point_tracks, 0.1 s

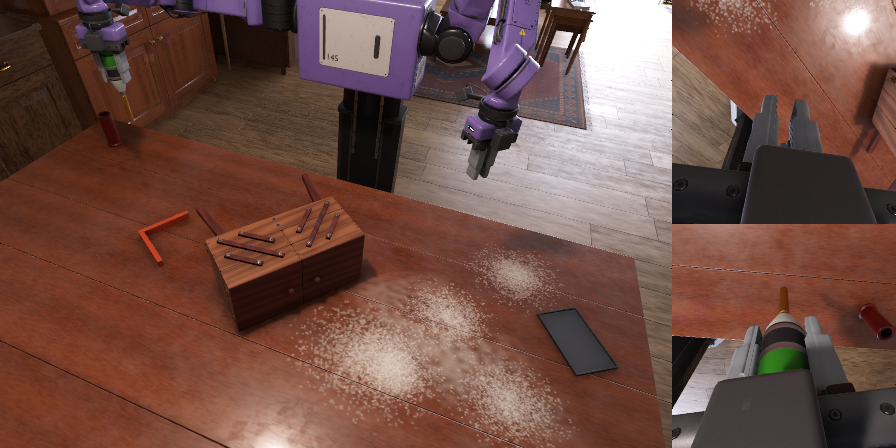R -546 -368 1046, -3 73 68, -99 -9 6, 37. L 295 -111 872, -3 72 69, -94 21 -26, 14. Base. Camera 785, 3 -72 -69
0: (98.5, 24.4, 0.964)
1: (126.6, 76.1, 1.044)
2: (104.7, 74.4, 1.047)
10: (493.8, 117.8, 0.790)
11: (470.0, 171.2, 0.868)
12: (483.9, 168.3, 0.877)
base: (0.000, 0.000, 0.000)

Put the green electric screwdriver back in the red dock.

0: (89.0, 21.9, 1.008)
1: (114.7, 71.5, 1.089)
2: (97.2, 70.1, 1.091)
10: (494.0, 117.9, 0.790)
11: (470.2, 171.3, 0.868)
12: (484.1, 168.4, 0.877)
